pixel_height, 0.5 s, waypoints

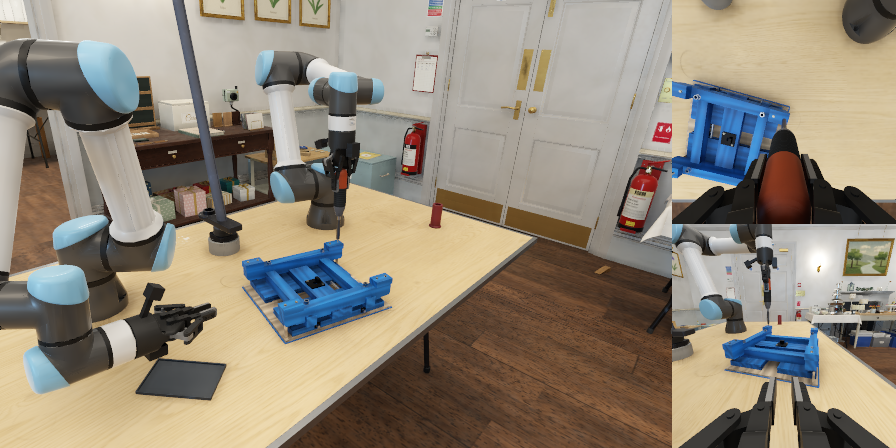R -257 509 727, 67 10 73, 74 0 -68, 16. L 27 346 1157, 2 100 -2, 68 0 73, 36. Camera 624, 1 38 92, 100 -4 0

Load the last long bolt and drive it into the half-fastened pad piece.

R201312115500500500500 L340185265500500500465
